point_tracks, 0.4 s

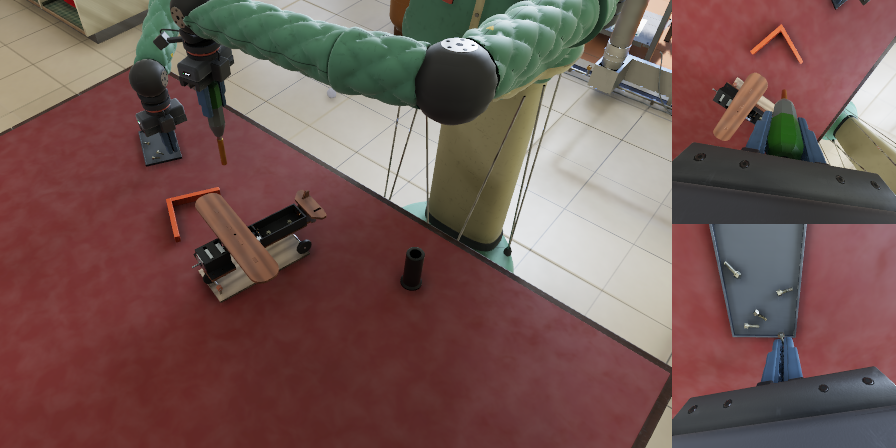R -432 -200 1545, 6 70 71, 82 -45 37, 3. L -247 -241 1193, 0 67 74, 48 -65 59, 33. Camera 1057, 0 -67 -74
0: (157.9, 108.4, 1.460)
1: (166.6, 148.5, 1.541)
2: (174.6, 145.0, 1.549)
10: (203.1, 51.8, 1.104)
11: (220.8, 97.5, 1.209)
12: (205.1, 111.4, 1.177)

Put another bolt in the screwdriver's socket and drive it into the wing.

0: (157.3, 109.8, 1.436)
1: (176.4, 152.8, 1.501)
2: (180.4, 148.4, 1.515)
10: (203.2, 52.5, 1.106)
11: (219.0, 99.7, 1.207)
12: (207.1, 110.2, 1.183)
